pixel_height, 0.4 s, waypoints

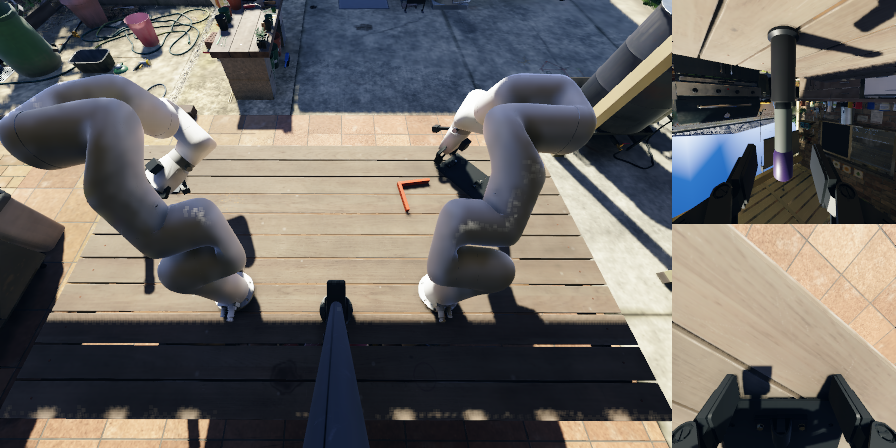R 470 772 726, 0 100 0, 80 0 60, 89. L -617 630 431, -72 26 -65, 67 0 -74, 56. Camera 788, 0 89 46, 100 0 0

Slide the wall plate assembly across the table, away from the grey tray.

R445156014499502500499 L142193158
